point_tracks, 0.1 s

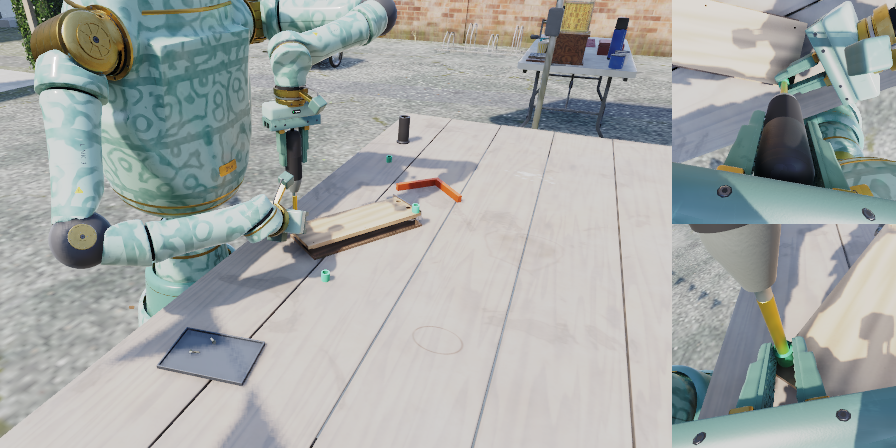R -94 -8 1102, 25 1 97, 96 12 -25, 17. L -91 -141 1037, -1 87 48, -87 23 -43, 36. Base. Camera 577, 0 -88 -48
0: (273.9, 218.4, 0.986)
1: (285.7, 218.3, 1.106)
2: (301.1, 220.3, 1.097)
10: (290.2, 101.1, 0.979)
11: (280.1, 159.3, 1.025)
12: (304.0, 154.9, 1.049)
base: (0.000, 0.000, 0.000)

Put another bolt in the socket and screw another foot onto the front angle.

0: (274.0, 218.4, 0.985)
1: (287.7, 218.6, 1.105)
2: (299.6, 220.1, 1.098)
10: (290.3, 102.3, 0.980)
11: (282.5, 160.1, 1.028)
12: (302.1, 156.4, 1.048)
